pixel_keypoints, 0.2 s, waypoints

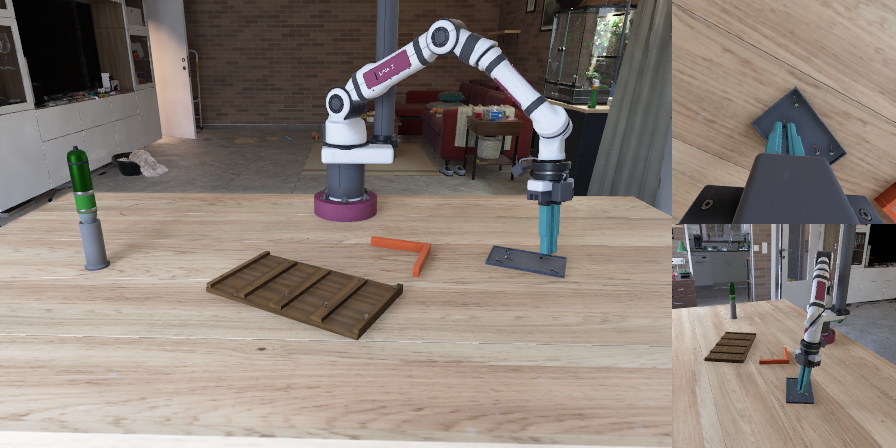R 429 47 963, 5 98 18, -94 11 -32, 6. Camera 410, 0 -94 -34

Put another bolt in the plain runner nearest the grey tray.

R707430483704519483697520483
